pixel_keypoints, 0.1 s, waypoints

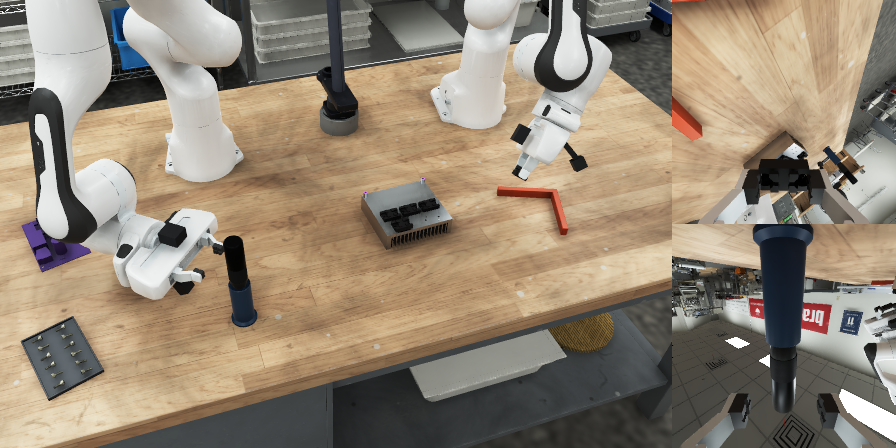R -226 65 1097, 93 26 -28, 38 -63 68, 56. L 385 -111 1293, -45 86 25, -10 22 -97, 38. Camera 917, 0 -74 -68

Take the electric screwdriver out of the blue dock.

R314527499 L676354477647436501655431487
